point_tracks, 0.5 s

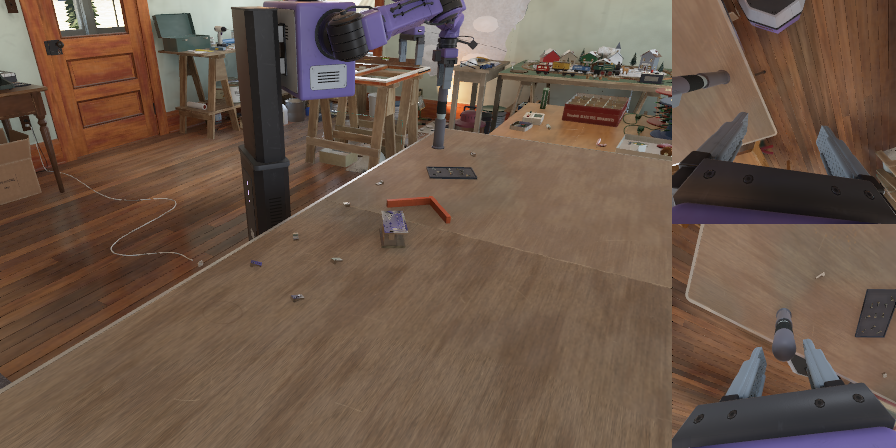R 383 -498 1646, 0 90 44, 13 44 -89, 52. L 287 -634 1791, 0 90 44, -46 -39 79, 94. Base. Camera 524, 0 -89 -45
0: (446.2, 47.1, 1.593)
1: (439.4, 81.3, 1.678)
2: (446.2, 84.8, 1.615)
10: (411.5, 25.4, 1.737)
11: (400.7, 57.4, 1.836)
12: (418.1, 60.7, 1.745)
base: (0.000, 0.000, 0.000)

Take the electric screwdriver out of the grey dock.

0: (444.8, 67.4, 1.623)
1: (438.3, 100.1, 1.708)
2: (444.9, 104.2, 1.644)
10: (411.5, 25.4, 1.738)
11: (400.7, 57.5, 1.836)
12: (418.2, 60.8, 1.745)
